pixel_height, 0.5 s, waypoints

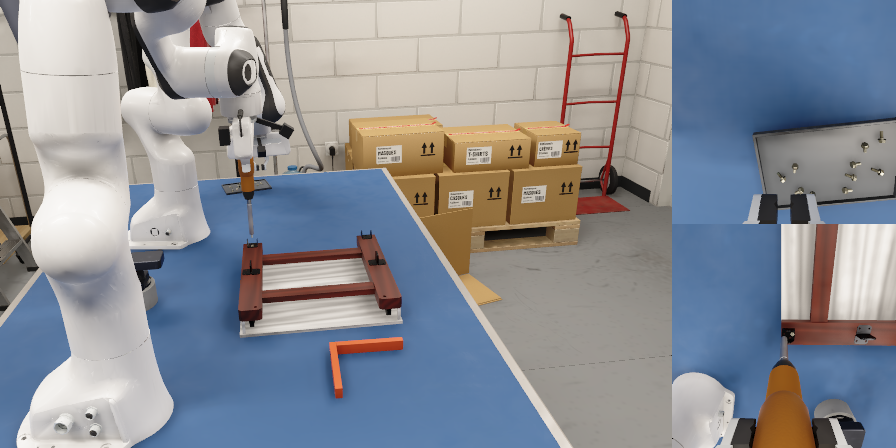R -209 364 1256, 0 100 0, 12 0 -99, 35. L -262 545 1833, 1 100 -7, -97 -1 -23, 8. Camera 618, -1 38 93, 100 3 0

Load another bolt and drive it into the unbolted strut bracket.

R245161255500500500465 L255168061508500502510
